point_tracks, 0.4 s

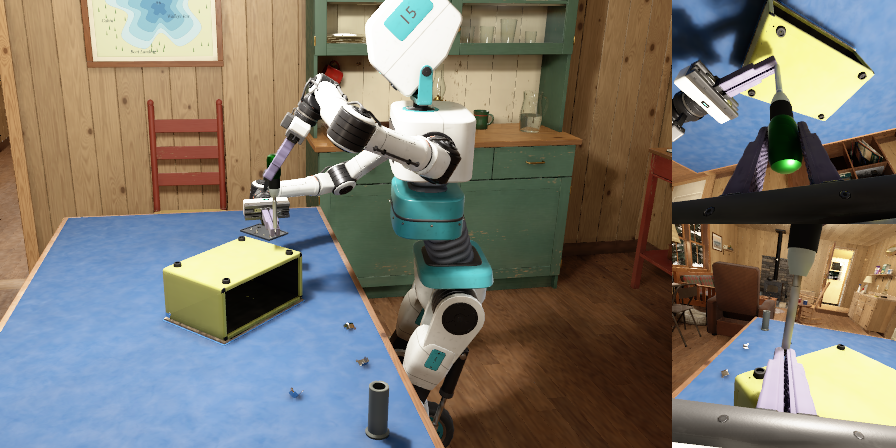R -166 18 1858, 24 44 -86, -97 7 -24, 3. L -171 -135 1793, -54 79 28, -1 33 -94, 38. Base. Camera 829, 1 -95 -33
0: (266.6, 210.7, 1.962)
1: (277.8, 229.4, 1.861)
2: (269.5, 230.0, 1.856)
10: (293.8, 133.3, 1.760)
11: (268.4, 174.2, 1.766)
12: (270.6, 168.4, 1.821)
base: (0.000, 0.000, 0.000)

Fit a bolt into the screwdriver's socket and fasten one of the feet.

0: (266.6, 210.7, 1.962)
1: (279.9, 228.7, 1.862)
2: (267.3, 229.6, 1.854)
10: (293.9, 134.4, 1.761)
11: (269.4, 173.4, 1.785)
12: (270.2, 171.3, 1.805)
